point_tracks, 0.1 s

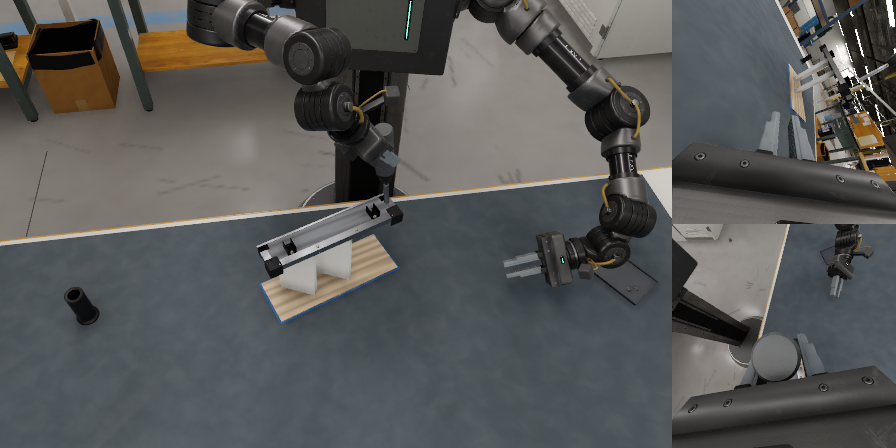R 92 -132 1027, 52 22 82, 51 69 -51, 37. L 380 98 1218, -96 24 13, -25 -96 -11, 14. Base. Camera 1099, 1 -62 -78
0: (352.7, 127.5, 0.928)
1: (376.5, 141.7, 1.042)
2: (393.9, 161.0, 1.012)
10: (564.5, 255.1, 1.202)
11: (507.0, 260.3, 1.216)
12: (510.4, 275.1, 1.219)
base: (0.000, 0.000, 0.000)

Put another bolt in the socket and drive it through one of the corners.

0: (322.7, 128.7, 0.909)
1: (352.7, 146.7, 1.018)
2: (364.7, 164.2, 0.994)
10: (578.6, 259.9, 1.186)
11: (522.3, 275.2, 1.198)
12: (527.1, 287.7, 1.210)
